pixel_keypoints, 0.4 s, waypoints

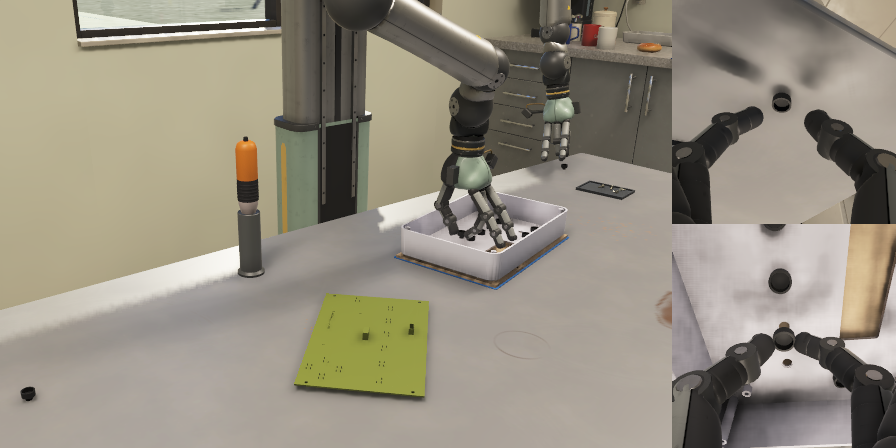R 236 9 1299, -1 94 35, 77 23 -59, 13, tips 0 -16 144, 23 91 138, 0 15 146, -23 91 138. L 605 -190 1843, 17 96 23, 51 -29 81, 30, tips 0 24 145, 23 -101 131, 0 -23 147, -23 -101 130. Base. Camera 514, 1 -94 -35

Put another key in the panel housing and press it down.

R627416501619506498628509504t500502499i500500499m500497499r500500500 L720325500726388502722395498t500500500i500497497m500501500r500498499 B500500500
